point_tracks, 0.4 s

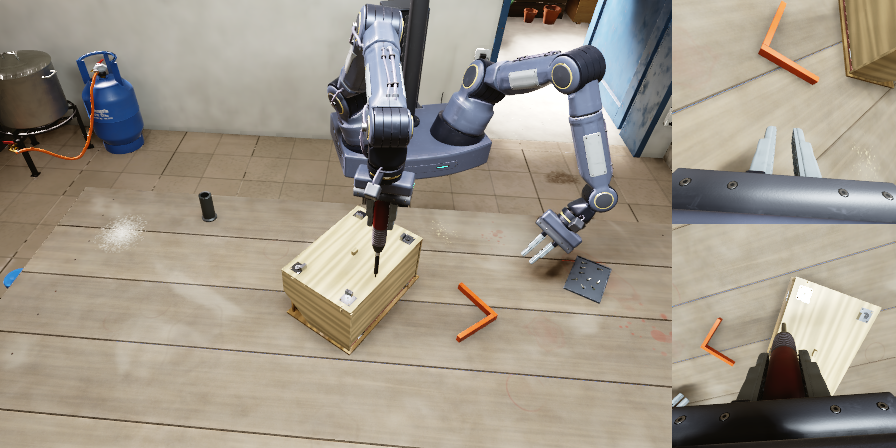R 92 -5 1014, -1 74 68, -97 -18 19, 32. L 513 84 1299, -62 69 39, -67 -72 20, 17. Base. Camera 1033, 1 -74 -67
0: (384.1, 173.7, 0.932)
1: (392.1, 222.6, 1.009)
2: (367.6, 218.1, 1.019)
10: (565.0, 223.7, 1.252)
11: (523.5, 249.6, 1.303)
12: (534.1, 259.9, 1.295)
base: (0.000, 0.000, 0.000)

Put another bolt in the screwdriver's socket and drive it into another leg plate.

0: (348.5, 194.0, 0.899)
1: (357.1, 242.7, 0.976)
2: (336.9, 238.7, 0.984)
10: (588.1, 229.5, 1.240)
11: (556.6, 261.3, 1.311)
12: (567.7, 265.7, 1.310)
